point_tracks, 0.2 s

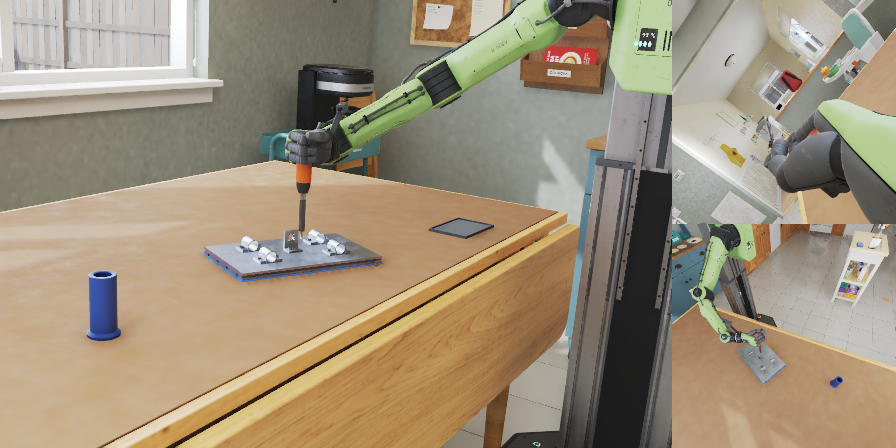R -27 -138 1459, 39 24 -89, -91 -3 -40, 0, tips 35 65 102, 20 40 66, 6 38 66, -10 35 60. Base. Camera 466, 5 -97 -25
0: (297.4, 137.6, 1.566)
1: (325.1, 147.8, 1.463)
2: (315.0, 147.1, 1.455)
3: (0.035, 0.065, 0.102)
4: (0.020, 0.040, 0.066)
5: (0.006, 0.038, 0.066)
6: (-0.010, 0.035, 0.060)
base: (0.000, 0.000, 0.000)

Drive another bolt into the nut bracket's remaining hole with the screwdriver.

0: (297.5, 137.1, 1.565)
1: (325.2, 147.6, 1.463)
2: (315.1, 146.8, 1.454)
3: (0.034, 0.065, 0.102)
4: (0.022, 0.047, 0.057)
5: (0.005, 0.046, 0.059)
6: (-0.010, 0.043, 0.054)
